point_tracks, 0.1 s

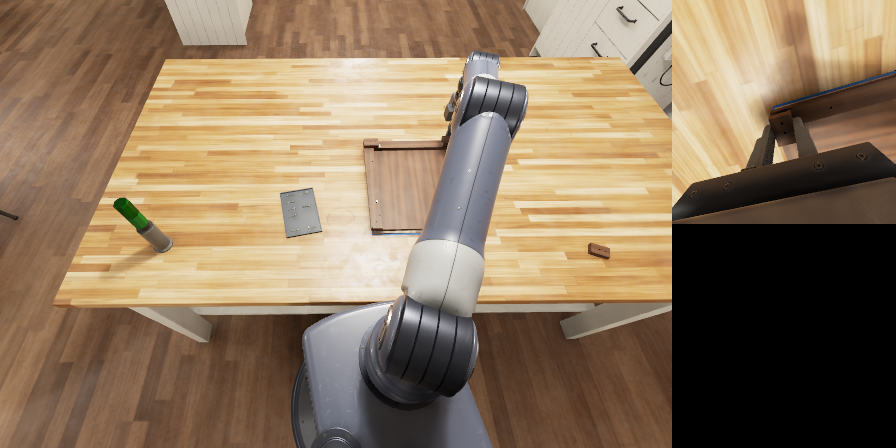R 348 -258 941, 0 52 86, 2 86 -52, 28. Base. Camera 1481, 0 -51 -86
0: (464.5, 103.9, 0.838)
1: (448.5, 131.9, 0.953)
2: (451.9, 143.2, 0.928)
base: (0.000, 0.000, 0.000)

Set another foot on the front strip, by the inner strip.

0: (464.5, 104.9, 0.841)
1: (448.9, 133.9, 0.953)
2: (451.6, 142.7, 0.933)
